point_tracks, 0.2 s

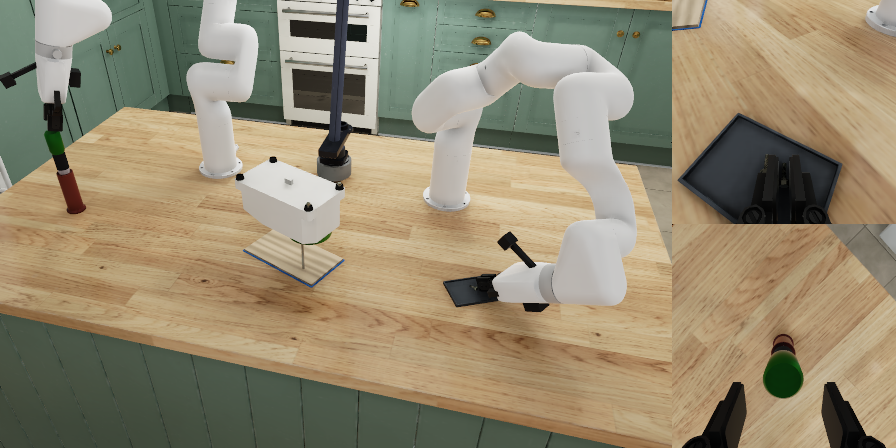R -674 -255 1326, -24 86 44, -51 -50 70, 58. L 327 125 1183, -55 8 83, 76 -38 54, 8. Camera 815, 0 -82 -58
0: (52.7, 66.4, 1.273)
1: (54.5, 122.3, 1.298)
2: (49.6, 110.3, 1.353)
10: (536.8, 282.3, 1.083)
11: (492.8, 278.9, 1.191)
12: (484.8, 284.6, 1.176)

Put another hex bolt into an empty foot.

0: (52.7, 66.3, 1.272)
1: (54.5, 122.3, 1.298)
2: (49.6, 110.3, 1.353)
10: (537.0, 281.5, 1.082)
11: (491.8, 278.9, 1.187)
12: (486.0, 283.1, 1.176)
